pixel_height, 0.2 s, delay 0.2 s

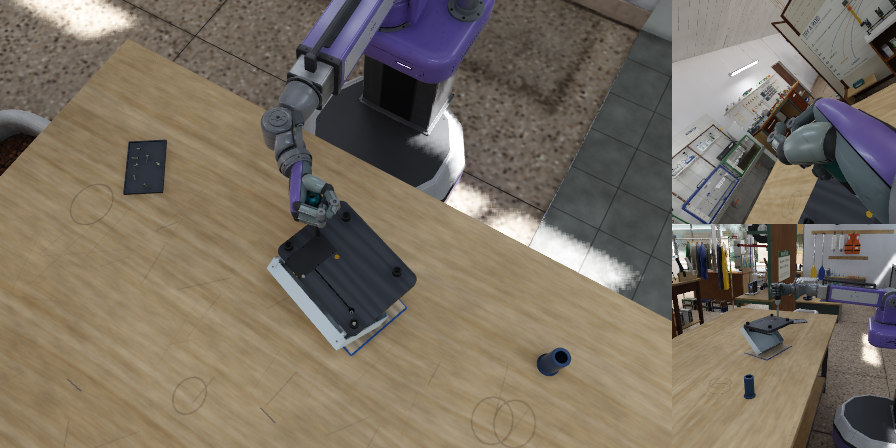R -5 950 422, 87 0 -50, -49 -10 -86, 0, tips 36 65 101, 18 32 74, 6 29 74, -8 26 69, -20 27 71. Base. Camera 1300, -2 92 39, 100 2 0

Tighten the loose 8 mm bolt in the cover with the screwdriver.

R341215348500500501500t498502499i500500499m500500500r500503484l502500479 B500500500
